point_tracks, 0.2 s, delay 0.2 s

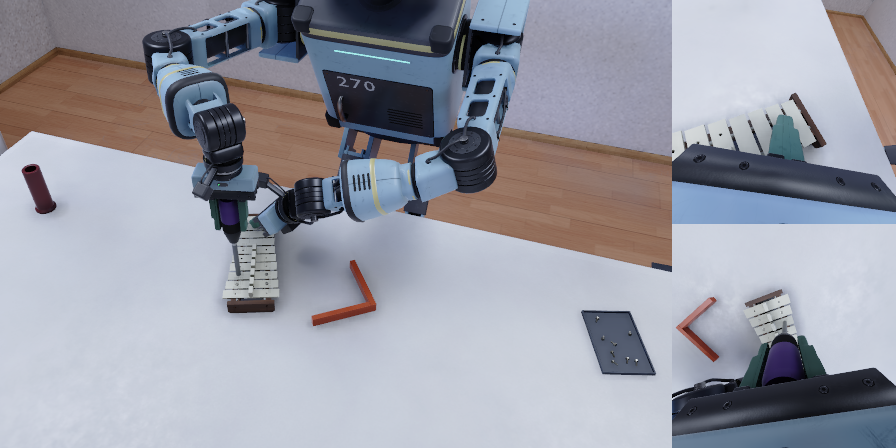R -199 -2 1186, -1 78 63, -100 -5 5, 38. L -177 -5 1387, -63 22 75, 55 -55 62, 0. Base. Camera 965, 0 -75 -67
0: (223.7, 169.7, 1.110)
1: (245.2, 223.0, 1.185)
2: (215.1, 221.4, 1.187)
10: (286.2, 208.2, 1.297)
11: (258.4, 218.5, 1.393)
12: (252.7, 223.4, 1.380)
base: (0.000, 0.000, 0.000)

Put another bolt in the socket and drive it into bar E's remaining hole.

0: (223.5, 172.9, 1.114)
1: (235.9, 225.1, 1.190)
2: (224.8, 224.5, 1.191)
10: (286.3, 210.6, 1.301)
11: (259.1, 221.1, 1.398)
12: (253.5, 226.1, 1.386)
